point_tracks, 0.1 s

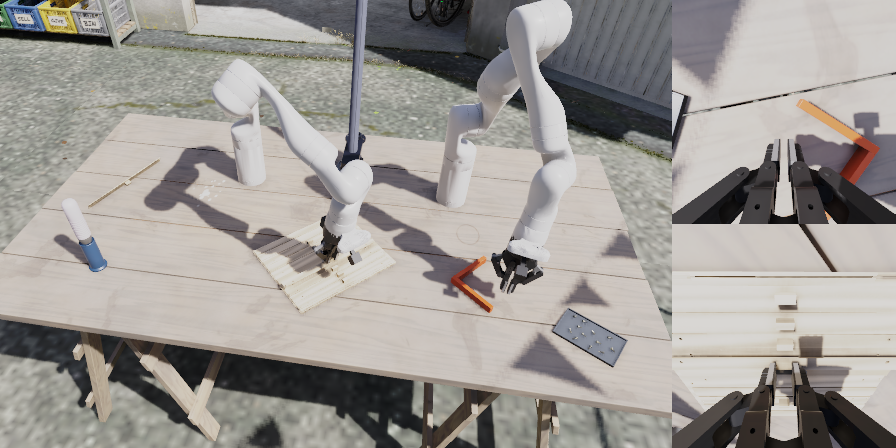R -13 82 1328, -15 56 81, -82 38 -42, 17. L 436 152 1242, -13 81 57, -94 -29 21, 8. Camera 1017, 0 -73 -68
0: (337.3, 228.8, 1.231)
1: (335.8, 250.6, 1.336)
2: (324.6, 256.2, 1.320)
10: (523.9, 245.5, 1.174)
11: (502.1, 281.3, 1.245)
12: (513.1, 284.7, 1.240)

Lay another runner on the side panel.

0: (336.9, 230.2, 1.234)
1: (333.0, 253.2, 1.336)
2: (326.8, 256.2, 1.327)
10: (547.9, 251.5, 1.164)
11: (524.0, 287.2, 1.234)
12: (535.6, 291.5, 1.226)
